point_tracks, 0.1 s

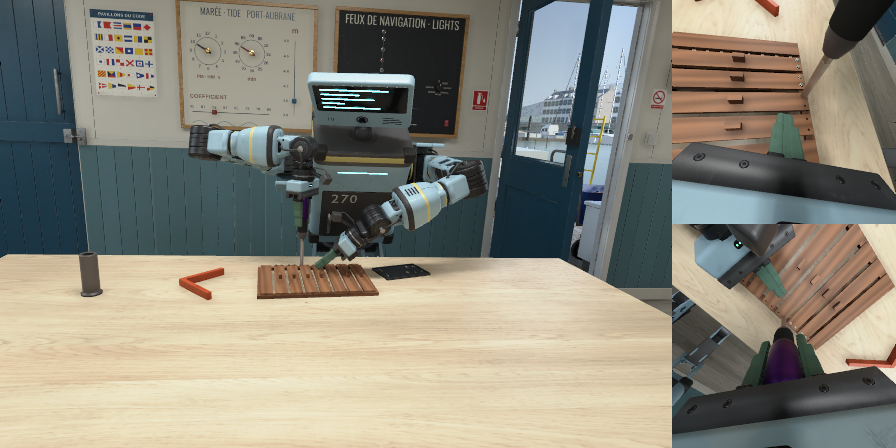R -98 -9 1244, -5 97 24, -41 20 -89, 34. L -47 117 1243, -77 61 20, 8 -22 97, 0. Base. Camera 1194, 4 -97 -23
0: (302.4, 178.8, 1.215)
1: (305.7, 218.2, 1.268)
2: (296.6, 221.7, 1.220)
10: (350.7, 238.6, 1.219)
11: (319.1, 262.3, 1.253)
12: (318.3, 264.5, 1.234)
base: (0.000, 0.000, 0.000)

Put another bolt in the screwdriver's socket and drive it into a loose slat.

0: (302.0, 180.2, 1.215)
1: (302.7, 220.6, 1.253)
2: (299.4, 221.9, 1.235)
10: (350.7, 238.9, 1.219)
11: (319.2, 262.7, 1.253)
12: (318.4, 264.9, 1.234)
